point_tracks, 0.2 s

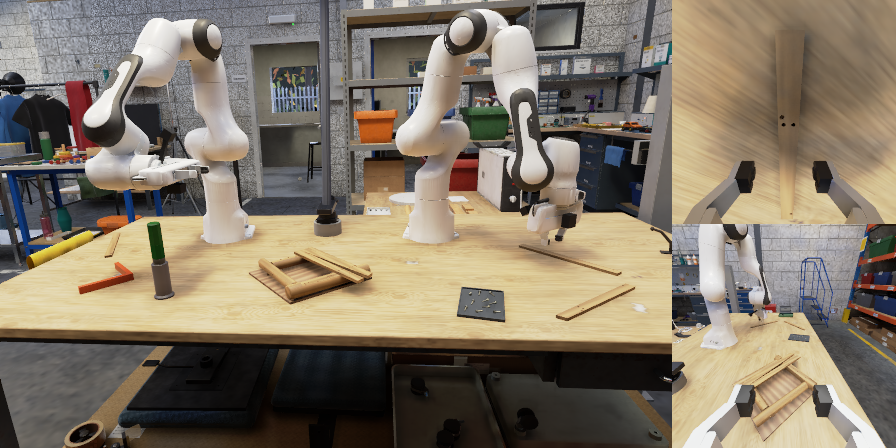R -343 -130 1055, 99 0 -11, -11 27 -96, 50. L 622 43 1215, 3 96 27, 86 -16 48, 50. Camera 436, -4 -96 -26
0: (152.0, 171.5, 1.069)
1: (203.2, 168.8, 1.089)
2: (191.3, 173.1, 1.022)
10: (556.1, 197.0, 1.183)
11: (559.0, 235.8, 1.232)
12: (543.9, 240.2, 1.198)

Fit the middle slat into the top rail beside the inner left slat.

0: (152.0, 171.5, 1.069)
1: (203.2, 168.7, 1.089)
2: (191.3, 173.0, 1.021)
10: (556.0, 198.2, 1.185)
11: (558.4, 237.0, 1.233)
12: (544.3, 241.1, 1.201)
